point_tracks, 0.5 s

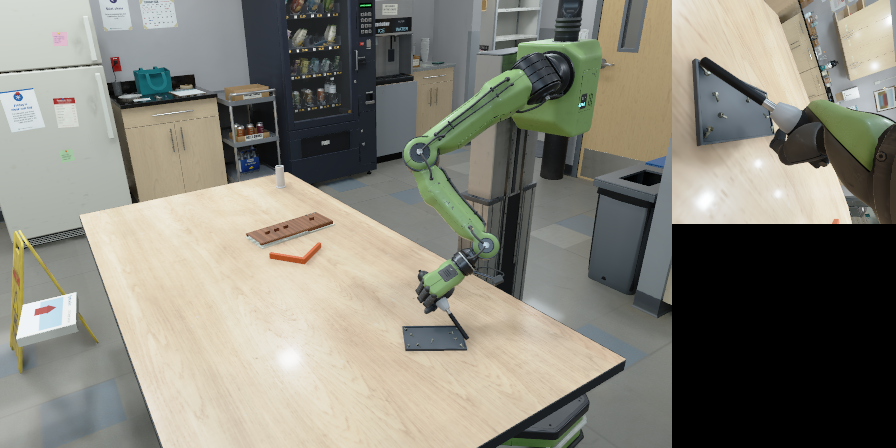R 228 215 1331, -39 67 63, -75 16 -64, 0, tips 35 64 102, 20 38 68, 6 37 68, -9 33 62. Base. Camera 778, -4 -92 -40
0: (447.0, 277.5, 1.256)
1: (425.1, 304.4, 1.338)
2: (420.1, 306.4, 1.325)
3: (0.035, 0.064, 0.102)
4: (0.020, 0.038, 0.068)
5: (0.006, 0.037, 0.068)
6: (-0.009, 0.033, 0.062)
base: (0.000, 0.000, 0.000)

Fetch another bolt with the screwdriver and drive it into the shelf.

0: (443.8, 276.7, 1.263)
1: (422.3, 303.2, 1.345)
2: (417.2, 305.0, 1.333)
3: (0.034, 0.065, 0.102)
4: (0.021, 0.045, 0.058)
5: (0.005, 0.046, 0.058)
6: (-0.011, 0.044, 0.054)
